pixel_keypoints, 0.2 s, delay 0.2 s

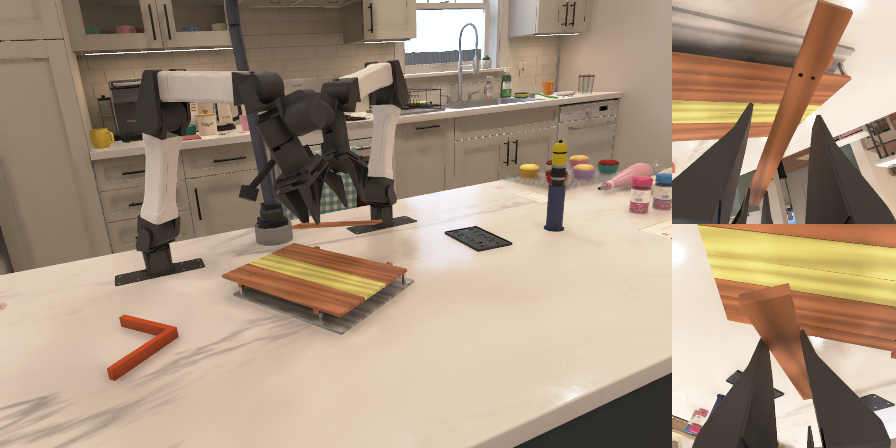R -48 -8 863, 45 81 37, -82 21 53, 22. L 40 -56 1052, 13 95 -27, 85 -25 -46, 41. Camera 412, -7 -95 -30

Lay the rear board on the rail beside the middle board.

R449406512487484521472490512 L509390500528456500505467500
